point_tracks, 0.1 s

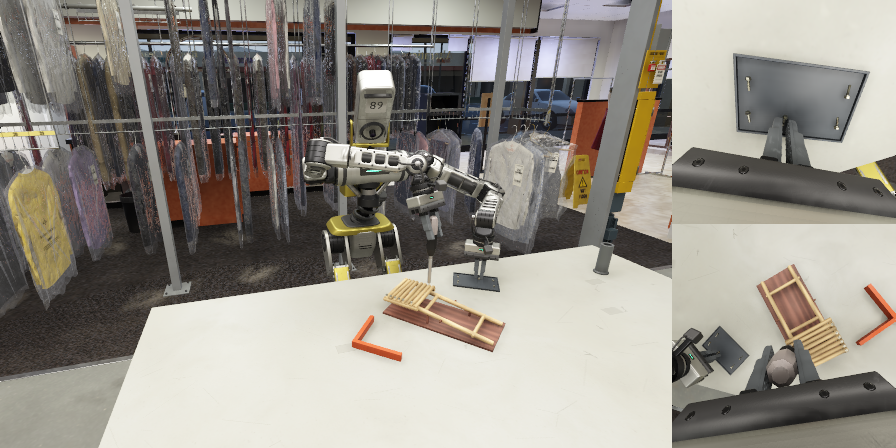R 288 30 1082, 26 96 3, -78 23 -58, 27. L 501 179 1299, 2 94 34, -92 -12 38, 7. Base. Camera 630, -2 -94 -34
0: (423.0, 193.5, 1.078)
1: (438.5, 231.3, 1.095)
2: (428.4, 235.2, 1.068)
10: (481.6, 242.4, 1.259)
11: (473.8, 273.4, 1.304)
12: (482.0, 274.7, 1.294)
base: (0.000, 0.000, 0.000)

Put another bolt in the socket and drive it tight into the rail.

0: (423.1, 193.3, 1.078)
1: (435.9, 232.2, 1.087)
2: (431.5, 233.9, 1.075)
10: (481.6, 242.9, 1.259)
11: (474.2, 274.0, 1.304)
12: (481.5, 275.1, 1.295)
